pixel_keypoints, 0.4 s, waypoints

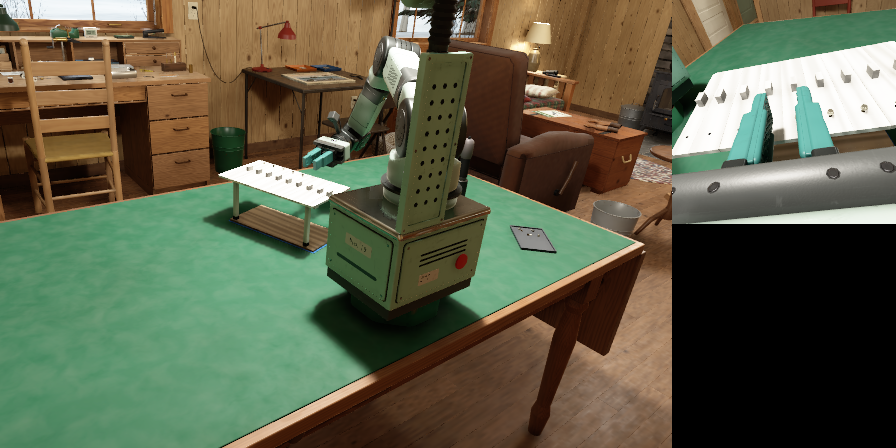R -66 -167 1426, -55 45 -70, -83 -30 46, 24. Camera 1392, 8 -90 -42

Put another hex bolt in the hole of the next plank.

R558373479540418503525409509
